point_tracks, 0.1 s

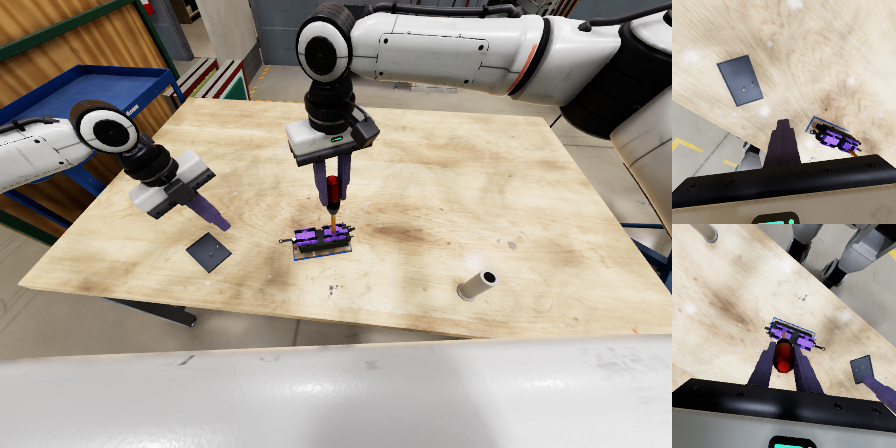R -7 -59 469, 1 56 83, -92 33 -21, 30. L -265 0 527, 22 53 82, 70 -67 24, 0. Base. Head -2 56. Camera 585, 0 -56 -83
0: (330.3, 146.4, 0.369)
1: (342.8, 191.1, 0.474)
2: (320.5, 198.3, 0.464)
10: (182.1, 190.0, 0.428)
11: (225.5, 220.2, 0.529)
12: (218.5, 225.9, 0.524)
base: (0.000, 0.000, 0.000)
head: (-0.037, 0.978)

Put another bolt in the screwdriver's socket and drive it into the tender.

0: (330.4, 146.4, 0.370)
1: (340.6, 191.8, 0.473)
2: (322.8, 197.6, 0.465)
10: (182.1, 190.0, 0.428)
11: (227.9, 218.2, 0.531)
12: (216.1, 228.0, 0.522)
